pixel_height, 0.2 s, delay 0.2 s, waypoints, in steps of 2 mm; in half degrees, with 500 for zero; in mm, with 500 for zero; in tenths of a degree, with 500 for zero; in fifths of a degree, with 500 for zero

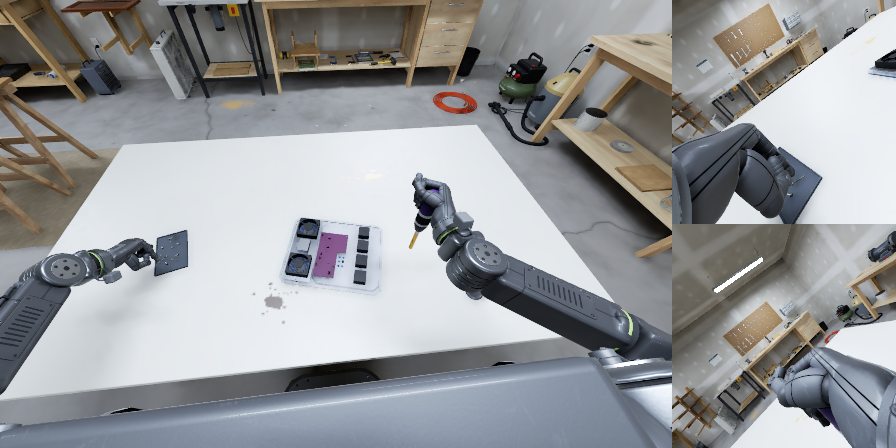R 150 358 361, -77 9 63, 63 -3 78, 0, tips 32 55 85, 17 31 58, 4 29 60, -7 26 59, -19 25 59. L -494 589 307, 18 98 12, -2 12 -99, 0, tips 18 -37 68, 15 -40 105, 5 -37 62, -8 -34 55, -18 -33 50. Base. Head -6 54. Camera 1452, 0 81 59, 100 0 0

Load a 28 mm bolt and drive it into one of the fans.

R407184547500500500500t497504498i499506486m501508483r499508479l499509478 L143267407493484502500t500500501i500500500m500500501r500500500l500500499 B500500500 E499504
